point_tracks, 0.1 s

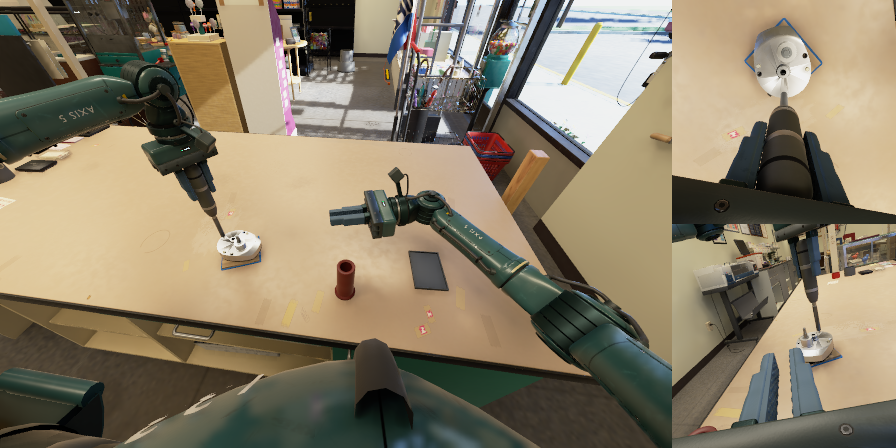R -2 -15 525, -99 11 -2, -9 -69 72, 12. L -298 -75 528, -1 71 70, -65 53 -54, 32. Base. Camera 501, 0 -72 -69
0: (388.0, 210.7, 0.527)
1: (334.8, 221.3, 0.513)
2: (333.5, 211.6, 0.536)
10: (175.6, 137.2, 0.444)
11: (188.9, 194.8, 0.514)
12: (211.5, 184.3, 0.542)
base: (0.000, 0.000, 0.000)

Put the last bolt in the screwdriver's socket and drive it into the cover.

0: (387.8, 210.6, 0.528)
1: (334.7, 221.2, 0.513)
2: (333.4, 211.6, 0.536)
10: (176.9, 140.0, 0.448)
11: (197.2, 193.6, 0.527)
12: (205.8, 189.5, 0.537)
